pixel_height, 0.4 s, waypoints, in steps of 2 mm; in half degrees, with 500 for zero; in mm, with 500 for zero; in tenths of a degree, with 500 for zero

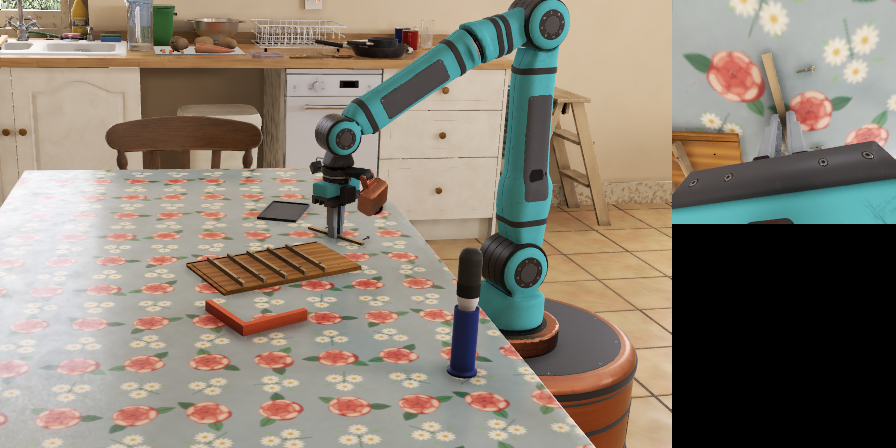R 19 623 1932, 0 100 0, 67 -1 74, 9. Base. Camera 1395, 1 30 95, 100 -3 0

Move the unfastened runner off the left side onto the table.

R332231386500500500499 B500500500
